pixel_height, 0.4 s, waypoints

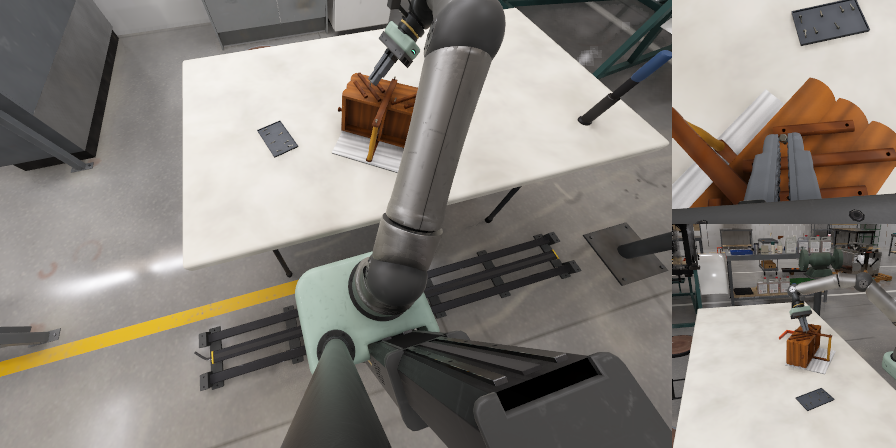R 113 427 653, -58 76 -29, -41 3 91, 6. Base. Camera 627, 0 91 40, 100 0 0

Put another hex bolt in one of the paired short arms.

R373079195500500499494 B500500500
